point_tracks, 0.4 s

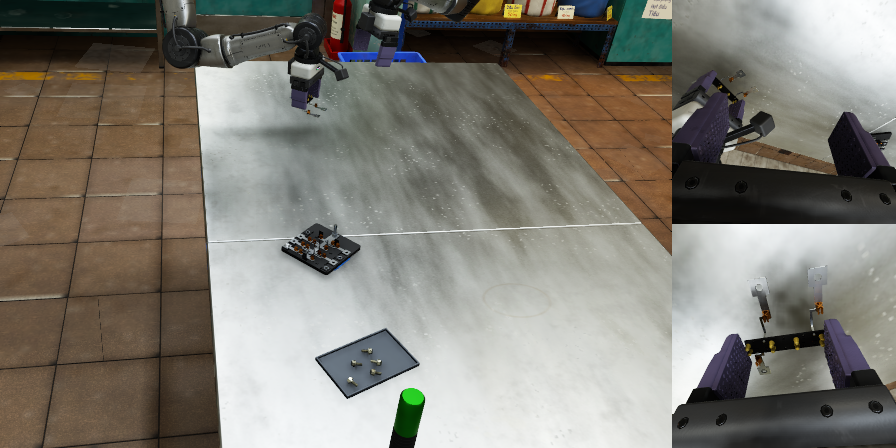R -77 -322 1787, -9 81 58, -38 51 -77, 69. L 86 -409 1680, -22 83 51, 48 54 -69, 94. Base. Camera 867, 9 -81 -58
0: (307.9, 51.7, 1.717)
1: (311.7, 90.0, 1.822)
2: (297.4, 103.1, 1.753)
10: (383.8, 2.3, 1.619)
11: (383.8, 61.3, 1.641)
12: (359.0, 43.4, 1.719)
base: (0.000, 0.000, 0.000)

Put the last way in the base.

0: (304.4, 66.1, 1.643)
1: (309.6, 106.1, 1.744)
2: (292.7, 118.6, 1.682)
10: (383.7, 2.3, 1.619)
11: (383.7, 61.3, 1.641)
12: (359.0, 43.4, 1.719)
